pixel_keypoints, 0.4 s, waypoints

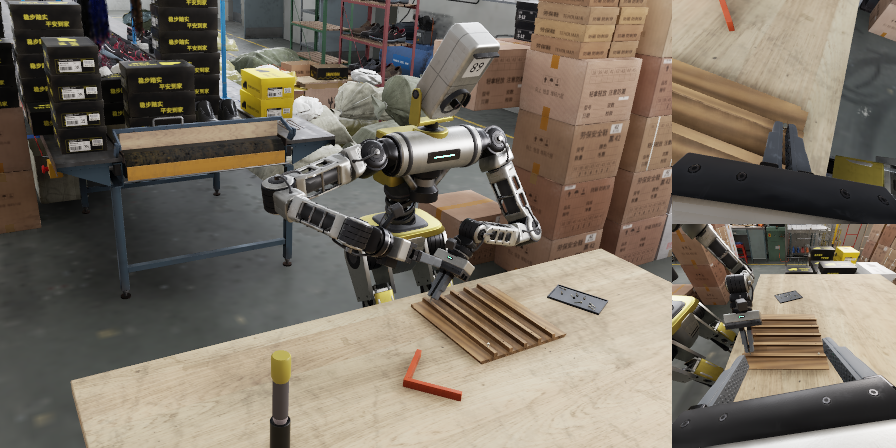R 199 80 1503, 75 28 59, 57 16 -80, 100. L 271 194 1750, -53 84 -11, -63 -30 72, 6. Base. Camera 897, 5 -92 -39

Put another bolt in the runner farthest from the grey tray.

L619549501594602499599607502
